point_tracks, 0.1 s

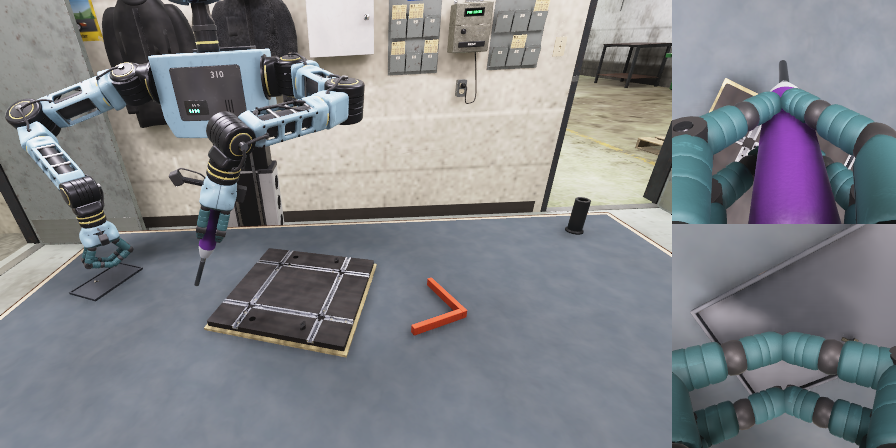R -611 119 969, 9 90 43, -73 36 -59, 0, tips 19 -6 108, 19 5 107, -19 5 108, -19 -5 107. L -263 18 741, -35 80 50, -18 -57 80, 0, tips 21 6 128, 19 -9 129, -19 -10 130, -19 14 131. Base. Camera 548, -5 -89 -46
0: (95.3, 227.2, 0.917)
1: (116.1, 264.7, 0.975)
2: (108.1, 267.9, 0.963)
3: (0.019, -0.006, 0.108)
4: (0.019, 0.005, 0.107)
5: (-0.019, 0.005, 0.108)
6: (-0.019, -0.005, 0.107)
10: (220.0, 182.8, 0.682)
11: (209.9, 228.8, 0.749)
12: (208.9, 234.5, 0.733)
13: (0.021, 0.006, 0.128)
14: (0.019, -0.009, 0.129)
15: (-0.019, -0.010, 0.130)
16: (-0.019, 0.014, 0.131)
base: (0.000, 0.000, 0.000)

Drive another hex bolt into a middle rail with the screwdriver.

0: (97.2, 226.1, 0.922)
1: (117.0, 264.4, 0.975)
2: (108.9, 266.5, 0.968)
3: (0.019, -0.001, 0.103)
4: (0.019, -0.004, 0.101)
5: (-0.019, -0.005, 0.101)
6: (-0.019, 0.004, 0.100)
10: (224.7, 186.0, 0.708)
11: (206.4, 226.4, 0.773)
12: (206.6, 232.5, 0.759)
13: (0.019, -0.003, 0.124)
14: (0.019, 0.009, 0.119)
15: (-0.019, 0.011, 0.118)
16: (-0.019, -0.011, 0.119)
